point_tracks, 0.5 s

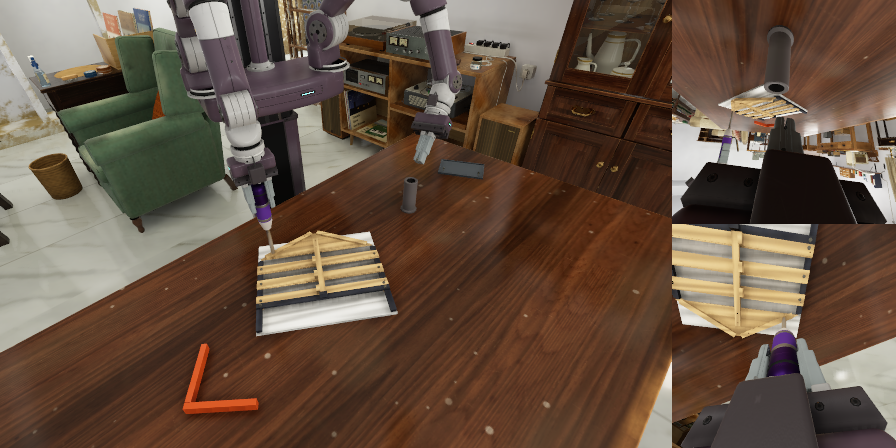R -174 -48 834, 8 79 61, -89 32 -31, 35. L 233 -183 991, -34 94 -1, 79 28 -55, 2. Base. Camera 1423, -5 -78 -63
0: (249.0, 156.2, 0.761)
1: (271.6, 199.0, 0.843)
2: (249.2, 206.2, 0.826)
10: (433.5, 116.9, 0.993)
11: (422.5, 158.0, 0.985)
12: (415.3, 156.6, 0.997)
base: (0.000, 0.000, 0.000)

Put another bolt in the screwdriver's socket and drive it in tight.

0: (248.8, 155.2, 0.760)
1: (264.5, 200.5, 0.836)
2: (256.2, 203.1, 0.829)
10: (433.5, 117.1, 0.992)
11: (422.3, 158.2, 0.985)
12: (415.7, 156.9, 0.996)
